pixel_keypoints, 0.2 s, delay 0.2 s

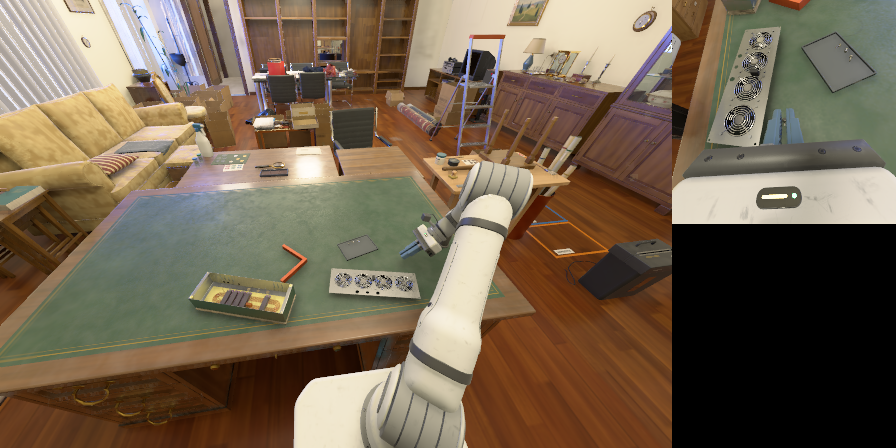R 255 114 837, -74 59 33, -10 -59 80, 6. Base. Camera 709, 0 -75 -66

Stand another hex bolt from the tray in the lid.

R621538509590559484587554473 B500500500
